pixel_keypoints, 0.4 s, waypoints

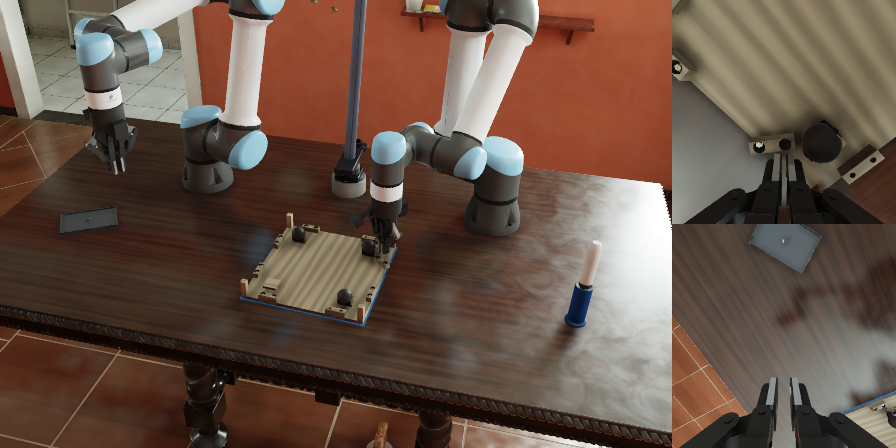R -512 -144 1631, -1 83 56, 70 -39 60, 11. L 119 52 1738, 0 83 56, -48 -50 73, 4. Camera 1075, 1 -83 -56

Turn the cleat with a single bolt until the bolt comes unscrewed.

R272337500 L546476490542531493547542489
